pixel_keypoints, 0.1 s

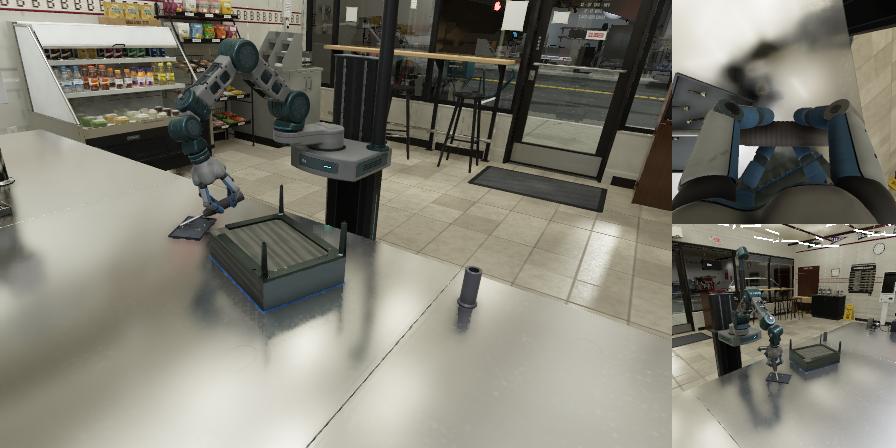R -351 -65 1386, 31 79 52, 89 -5 -45, 41, tips 0 -31 155, 30 0 155, 0 30 155, -29 0 155. Base. Camera 1358, 5 -91 -41

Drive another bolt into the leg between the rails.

R373422492385472489396471490t501520491i468499483m506468482r530499484 B500500500
